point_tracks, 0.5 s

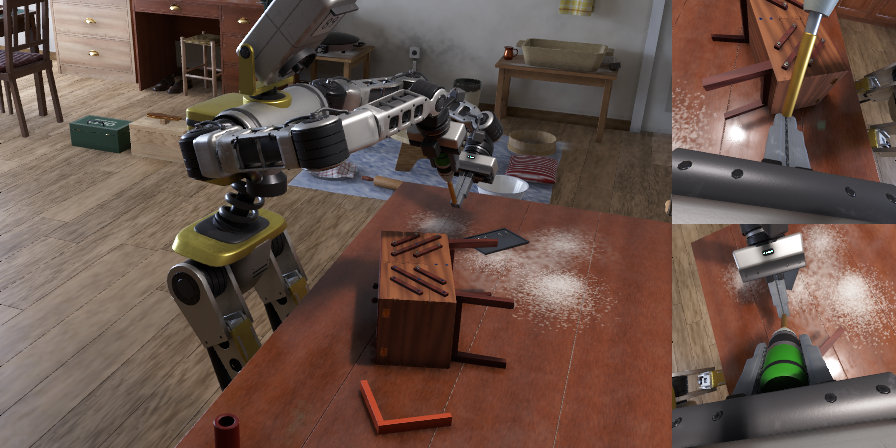R 232 -130 1679, 28 54 80, 86 23 -45, 37. L 277 -51 1805, -40 86 -32, -86 -23 45, 1. Base. Camera 885, 2 -91 -41
0: (433.8, 126.4, 1.584)
1: (431.6, 159.5, 1.692)
2: (456.2, 164.7, 1.667)
10: (473.9, 156.9, 1.844)
11: (451.8, 199.6, 1.810)
12: (460.2, 201.6, 1.801)
base: (0.000, 0.000, 0.000)

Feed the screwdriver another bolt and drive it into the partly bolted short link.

0: (433.5, 126.1, 1.582)
1: (439.2, 160.9, 1.683)
2: (447.9, 162.7, 1.674)
10: (473.8, 156.5, 1.843)
11: (451.7, 199.1, 1.808)
12: (460.0, 201.0, 1.799)
